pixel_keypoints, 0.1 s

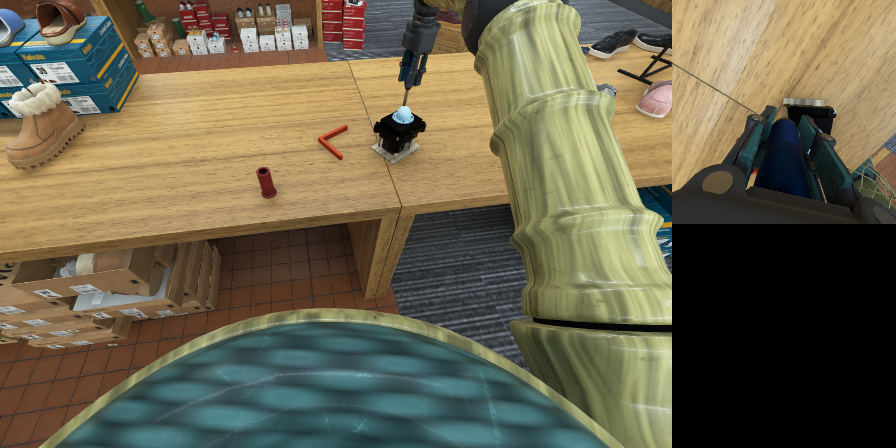R 238 -470 893, -3 58 81, 42 74 -52, 31. Base. Camera 657, 0 -59 -81

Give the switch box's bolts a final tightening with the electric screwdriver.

R583216498571278489574282507 B500500500
